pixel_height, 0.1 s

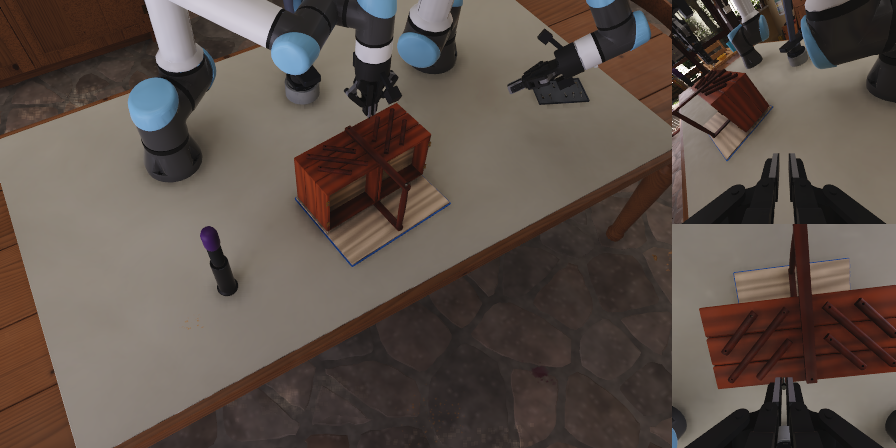R 78 875 898, 1 100 0, -87 1 -49, 4. L 460 943 1041, -82 57 -3, 24 39 89, 10. Camera 1119, 0 83 55, 100 0 0

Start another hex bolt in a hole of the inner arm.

R354108235500500501496 L527082159490523477500
